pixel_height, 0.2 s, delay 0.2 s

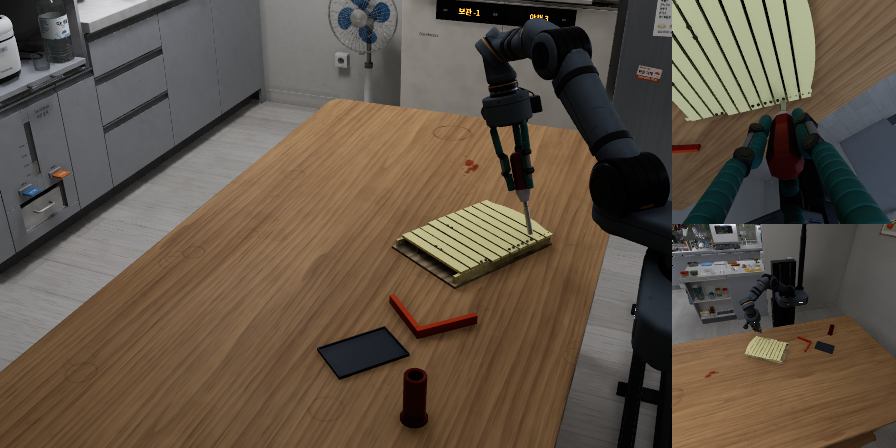R 397 784 1569, 21 94 -27, 44 15 88, 32. Base. Camera 945, -1 49 87, 100 2 0

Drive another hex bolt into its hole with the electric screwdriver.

R498176171512500509487 B500500500
